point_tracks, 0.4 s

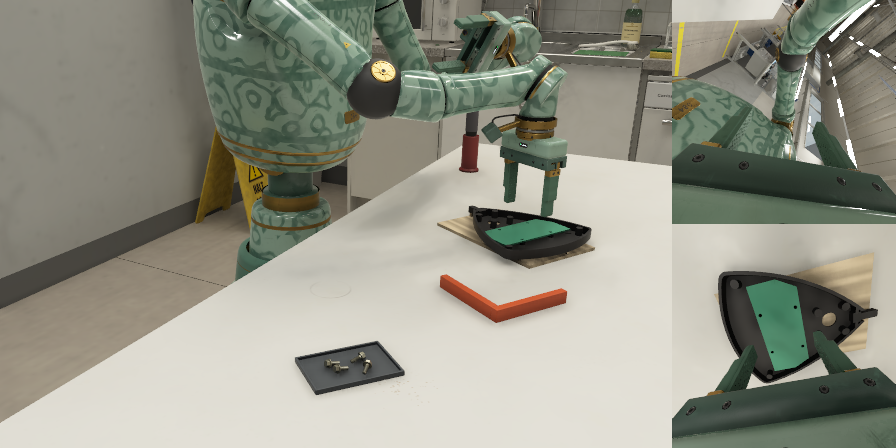R 340 -39 1211, 1 94 35, -51 -30 81, 78. L 211 -328 1259, -76 22 -61, 32 -68 -65, 84. Base. Camera 455, 0 -94 -34
0: (533.4, 134.6, 1.169)
1: (548.1, 209.0, 1.171)
2: (507.2, 193.9, 1.250)
10: (490.3, 41.1, 1.332)
11: (462.2, 20.4, 1.225)
12: (437.8, 68.4, 1.293)
base: (0.000, 0.000, 0.000)

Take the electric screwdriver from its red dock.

0: (534.1, 132.2, 1.167)
1: (548.5, 206.8, 1.169)
2: (507.5, 191.7, 1.248)
